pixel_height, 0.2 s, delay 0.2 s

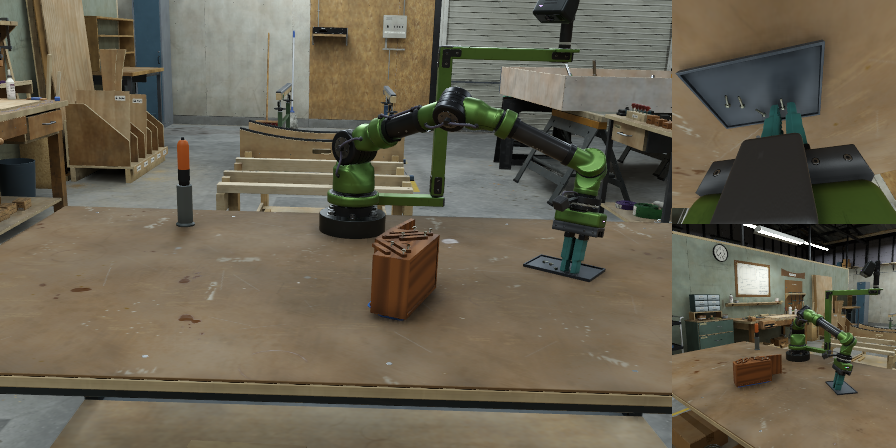R 512 455 1376, -14 98 -16, 77 1 -64, 11. Camera 473, 1 26 97, 100 -3 0

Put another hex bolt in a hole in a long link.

R569267016500500500489
